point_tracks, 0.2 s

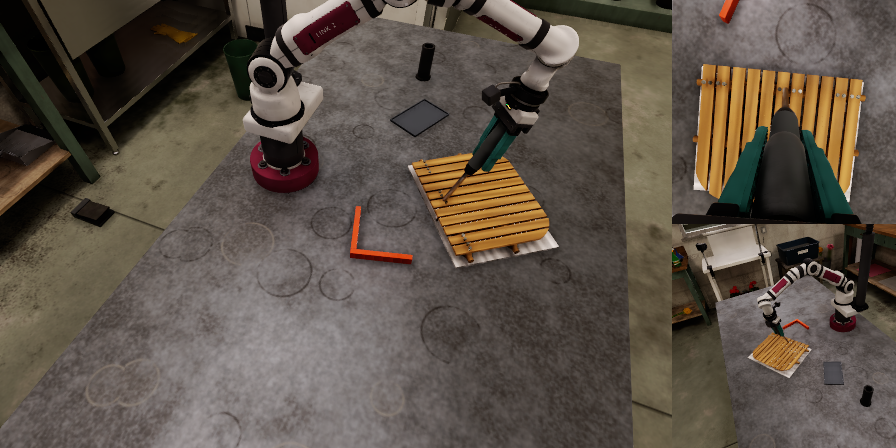R 310 -138 856, -24 64 74, -23 -77 59, 34. Camera 745, 0 -61 -79
0: (514.2, 109.5, 0.768)
1: (488.1, 166.3, 0.840)
2: (476.7, 148.9, 0.873)

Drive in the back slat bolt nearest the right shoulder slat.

0: (515.9, 105.5, 0.760)
1: (488.4, 161.4, 0.836)
2: (479.0, 147.0, 0.862)
